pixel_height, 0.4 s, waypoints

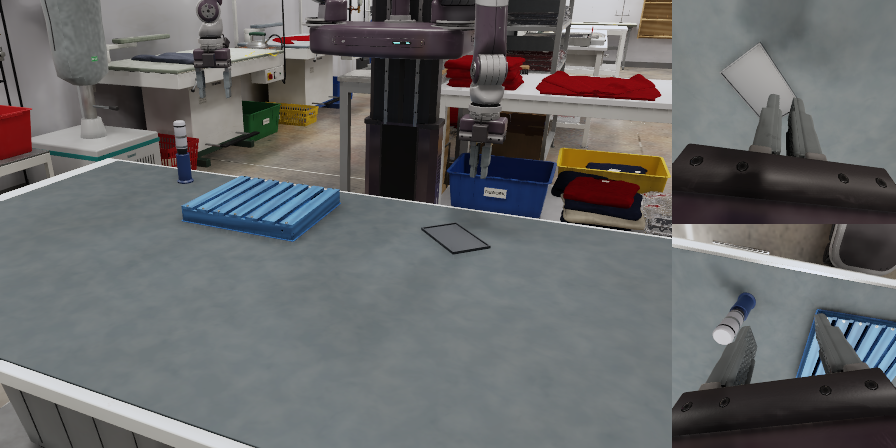R -348 273 1655, 0 100 1, 100 0 -6, 64. L 322 379 1229, 0 100 0, 92 0 -40, 12. Base. Camera 532, 0 38 92, 100 0 0

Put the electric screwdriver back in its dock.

done
